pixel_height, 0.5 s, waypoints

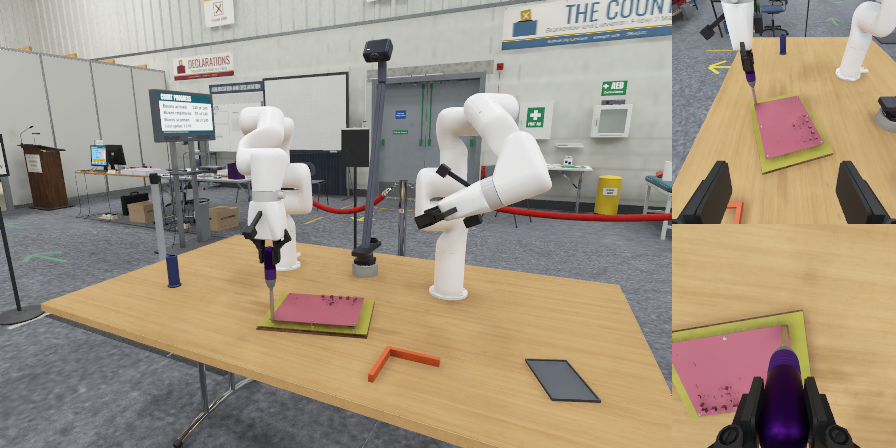R -186 331 1055, 0 100 -2, -94 1 34, 31. L 224 216 976, -81 43 40, 45 0 89, 80. Camera 547, 0 23 97, 100 1 0

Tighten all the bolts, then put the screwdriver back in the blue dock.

R269253216500501500469 L426217330500500500500
